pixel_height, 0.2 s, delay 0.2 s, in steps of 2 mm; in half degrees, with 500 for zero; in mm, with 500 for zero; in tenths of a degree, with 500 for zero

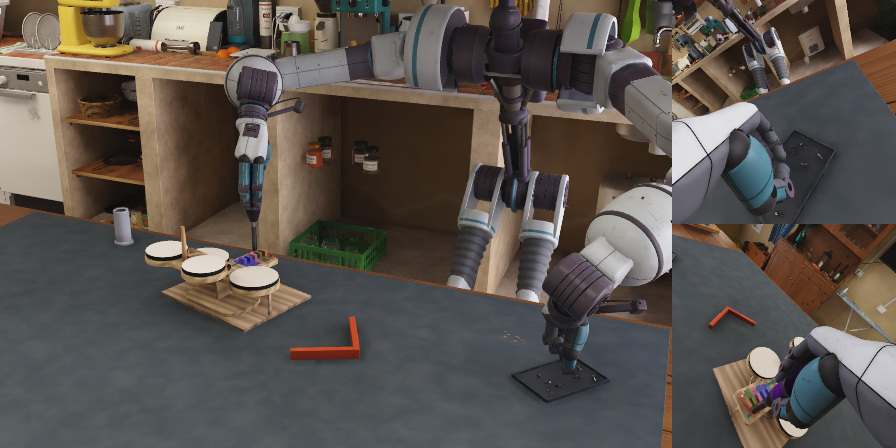R -178 579 1634, -5 100 -3, -10 -3 -99, 24, tips 22 36 153, 33 79 154, 10 82 154. L 415 758 1229, 4 100 3, -3 3 -100, 0, tips 24 -45 133, 27 -72 136, 9 -54 93. Base. Camera 1547, 0 37 93, 100 0 0

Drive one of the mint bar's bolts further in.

R254196484500500500485t501522493i499493498m499486494 L562365394i500500500m500499499 B500500500
